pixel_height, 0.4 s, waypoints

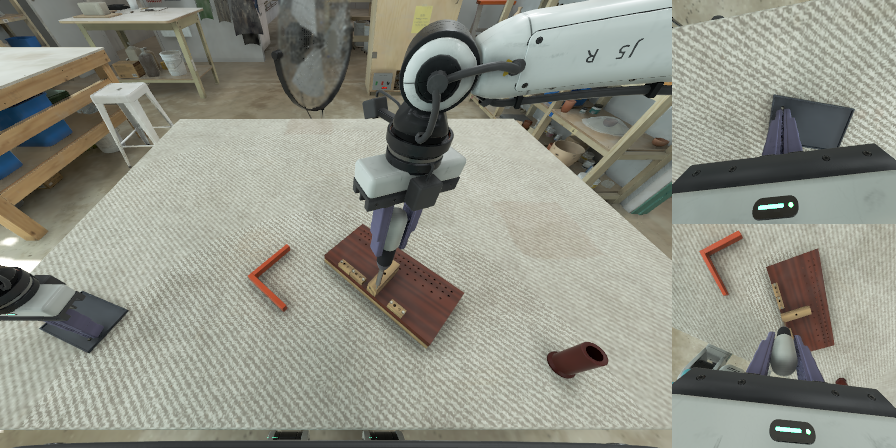R 90 324 247, 0 100 0, 94 0 34, 34. L -528 536 174, 0 100 0, -100 0 1, 2. Base. Head 0 48. Camera 551, 0 74 67, 100 0 0

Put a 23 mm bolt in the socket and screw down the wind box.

R387244223500500500466 L091330013500500500499
